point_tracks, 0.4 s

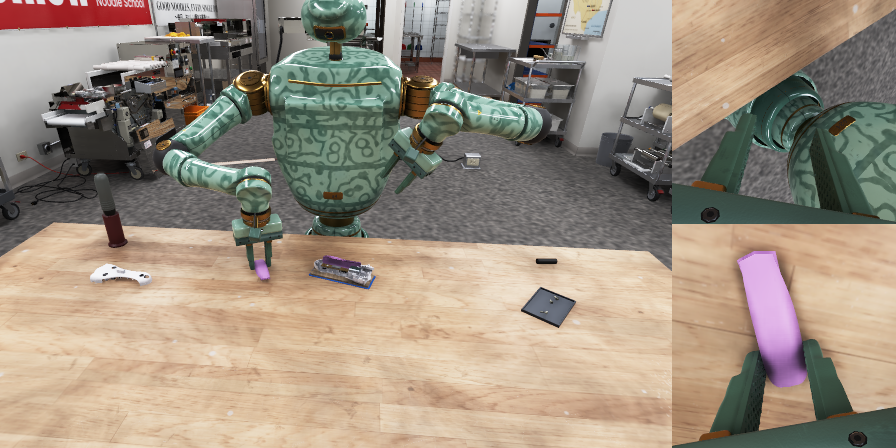R -190 96 1023, -3 87 50, -93 16 -32, 30. L 136 -103 981, -43 59 69, -64 -73 23, 42. Base. Camera 1326, 1 -89 -45
0: (255.7, 219.7, 0.963)
1: (268.9, 259.6, 1.031)
2: (249.0, 263.4, 1.015)
10: (420.3, 143.9, 0.899)
11: (383.1, 170.8, 0.989)
12: (400.6, 189.2, 0.974)
base: (0.000, 0.000, 0.000)

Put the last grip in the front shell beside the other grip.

0: (255.0, 210.9, 0.954)
1: (269.1, 251.9, 1.020)
2: (250.1, 255.6, 1.006)
10: (419.9, 144.6, 0.898)
11: (382.7, 171.6, 0.987)
12: (399.3, 189.3, 0.974)
